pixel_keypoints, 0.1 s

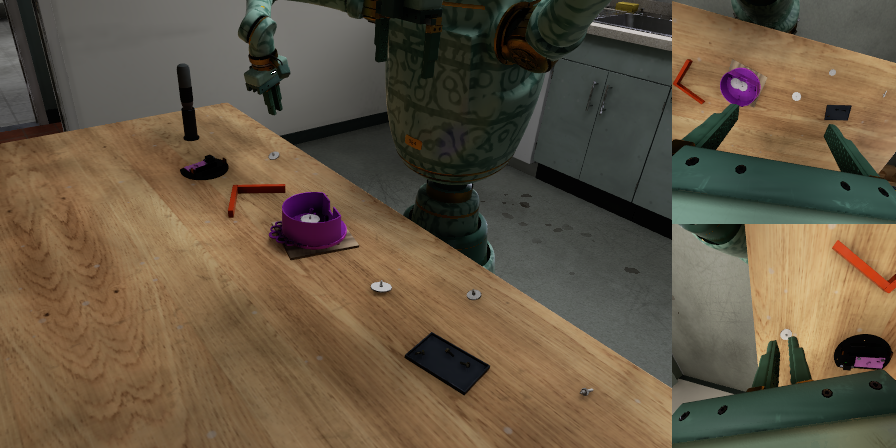R -157 -299 1402, 12 72 69, -62 60 -51, 13. L 116 -277 934, -2 86 51, 57 43 -70, 110. Base. Camera 649, 2 -86 -52

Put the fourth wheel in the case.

R423284532439338531429346535 L572148500
